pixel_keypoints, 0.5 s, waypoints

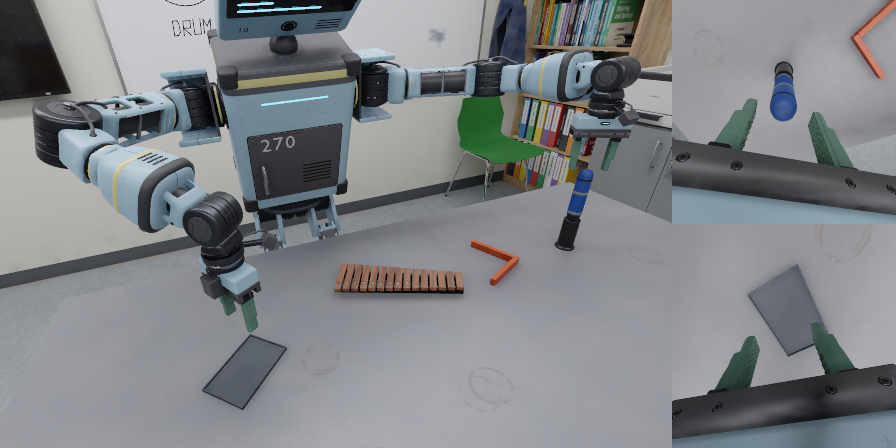R -180 173 667, 7 87 49, 75 27 -60, 60. L 627 -147 880, 6 87 48, -96 -8 27, 60. Base. Camera 585, -7 -87 -49

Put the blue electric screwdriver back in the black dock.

R390559499392622499417649499 L766326488733399491770401490 B500500500
